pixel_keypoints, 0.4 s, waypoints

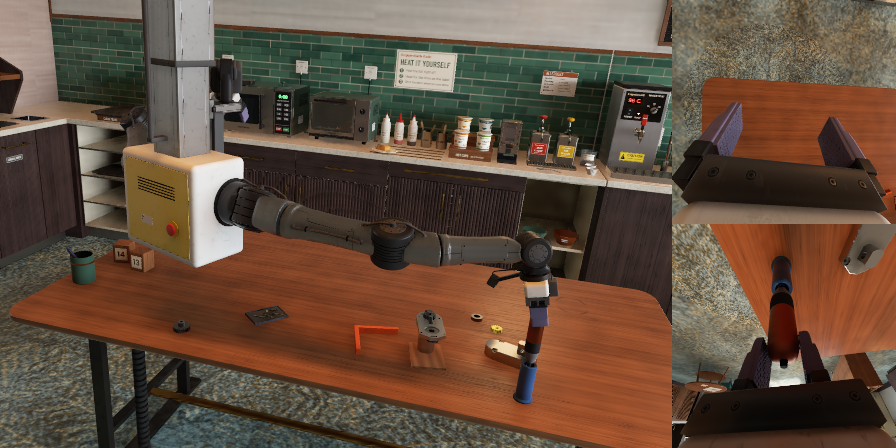R 489 224 1375, 18 95 24, 29 -28 92, 36. L -392 -412 2174, 17 61 77, 92 17 -34, 94. Base. Camera 867, 6 -94 -33

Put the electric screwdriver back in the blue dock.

R696569500701641513701635488 L387300500
